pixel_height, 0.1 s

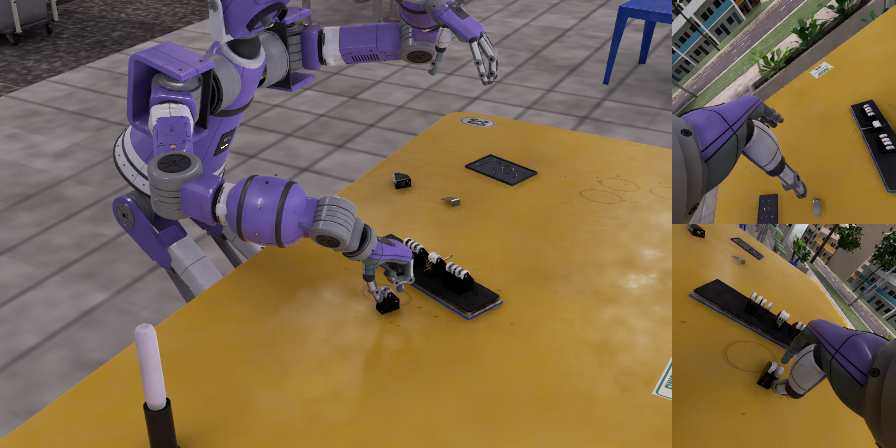R 70 858 1321, 7 100 5, 85 -9 51, 17, tips 15 24 124, 15 70 126, 7 43 74, -10 40 66. L 227 564 1643, 0 100 0, -84 0 54, 96, tips 15 12 123, 21 -106 124, 4 -106 125, -13 -107 122. Base. Camera 905, -2 48 88, 100 3 0

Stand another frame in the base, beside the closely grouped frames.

R388291044500500500499t500501500i500499500m500500500r500500500
